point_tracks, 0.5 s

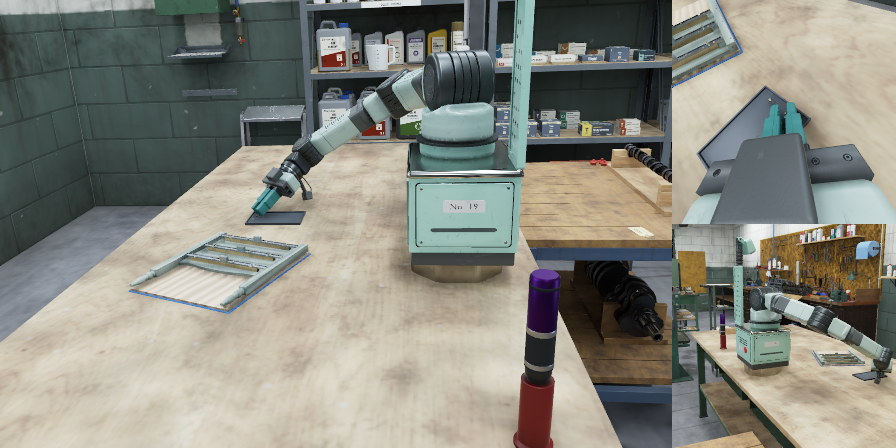R -208 -41 1657, -58 74 -33, -67 -21 71, 10. Camera 1284, -5 -94 -33
0: (285.4, 176.3, 1.697)
1: (261.8, 209.0, 1.647)
2: (255.3, 206.8, 1.668)

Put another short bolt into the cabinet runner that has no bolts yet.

0: (285.4, 176.3, 1.697)
1: (261.0, 208.7, 1.649)
2: (256.1, 207.1, 1.665)
